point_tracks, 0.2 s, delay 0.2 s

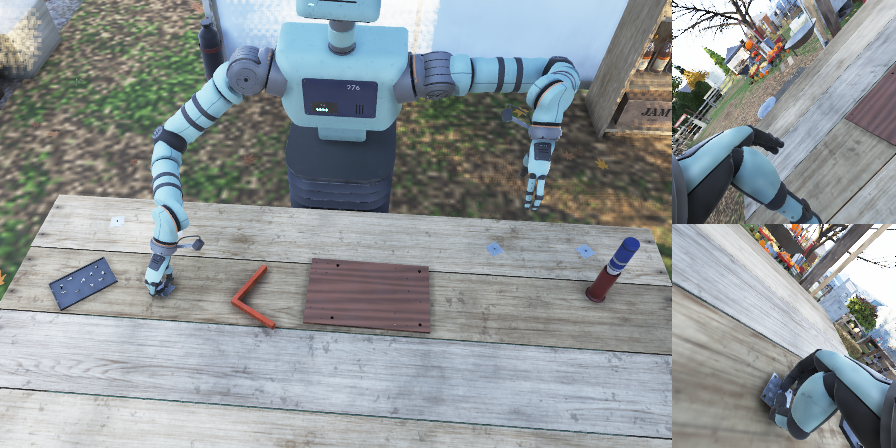R -441 168 1342, 0 64 77, -52 66 -55, 0, tips 14 31 90, 16 47 91, 5 37 59. L 421 -77 1151, 0 64 77, 9 -77 63, 81, tips 13 10 103, 18 -89 104, 3 -89 105. Base. Camera 1905, 0 -64 -77
0: (151.0, 261.2, 1.249)
1: (166.3, 285.5, 1.347)
2: (160.8, 291.1, 1.336)
3: (0.014, 0.031, 0.090)
4: (0.016, 0.047, 0.091)
5: (0.005, 0.037, 0.059)
10: (542.3, 147.5, 1.059)
11: (522.5, 172.0, 1.183)
12: (529.1, 205.2, 1.119)
13: (0.013, 0.010, 0.103)
14: (0.018, -0.089, 0.104)
15: (0.003, -0.089, 0.105)
base: (0.000, 0.000, 0.000)

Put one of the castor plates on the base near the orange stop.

0: (148.6, 257.4, 1.235)
1: (164.2, 282.3, 1.333)
2: (158.7, 287.9, 1.322)
3: (0.015, 0.032, 0.089)
4: (0.015, 0.047, 0.091)
5: (0.005, 0.037, 0.060)
10: (542.3, 147.5, 1.059)
11: (522.5, 172.0, 1.183)
12: (529.1, 205.2, 1.120)
